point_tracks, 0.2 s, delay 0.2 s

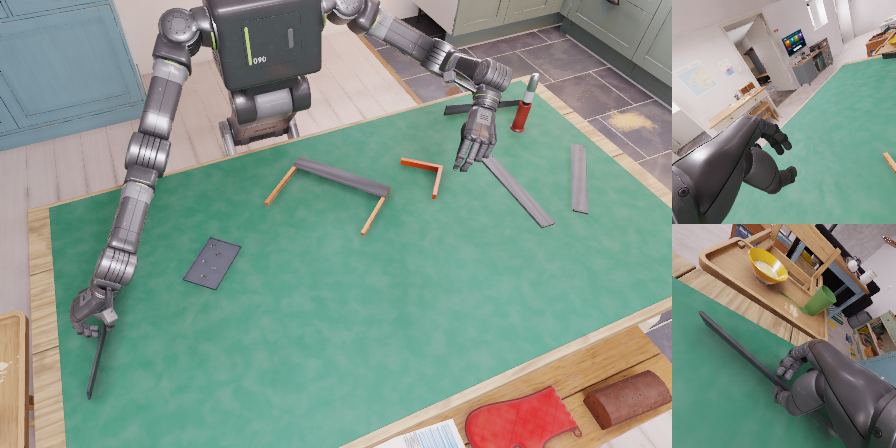R -545 245 1145, 4 64 77, -97 21 -12, 16, tips 16 34 122, 23 64 124, 6 65 124, -10 40 64, -22 39 58. L 304 -150 1206, -25 81 53, 13 -52 85, 25, tips 15 -27 124, 24 -67 125, 6 -67 125, -10 -40 66, -21 -39 60. Base. Camera 1826, 1 -65 -76
0: (78.5, 301.4, 1.053)
1: (109.1, 326.2, 1.147)
2: (93.5, 329.7, 1.143)
3: (0.016, 0.034, 0.122)
4: (0.023, 0.064, 0.124)
5: (0.006, 0.065, 0.124)
6: (-0.010, 0.040, 0.064)
7: (-0.022, 0.039, 0.058)
10: (478.4, 116.6, 1.142)
11: (457.8, 158.1, 1.225)
12: (459.4, 165.6, 1.187)
13: (0.015, -0.027, 0.124)
14: (0.024, -0.067, 0.125)
15: (0.006, -0.067, 0.125)
16: (-0.010, -0.040, 0.066)
17: (-0.021, -0.039, 0.060)
base: (0.000, 0.000, 0.000)

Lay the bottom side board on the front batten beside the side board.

0: (76.7, 301.2, 1.052)
1: (104.1, 326.8, 1.146)
2: (95.2, 328.8, 1.143)
3: (0.017, 0.046, 0.119)
4: (0.022, 0.056, 0.123)
5: (0.006, 0.057, 0.122)
6: (-0.010, 0.040, 0.060)
7: (-0.021, 0.040, 0.055)
10: (478.4, 116.8, 1.142)
11: (457.8, 158.2, 1.226)
12: (459.4, 165.8, 1.187)
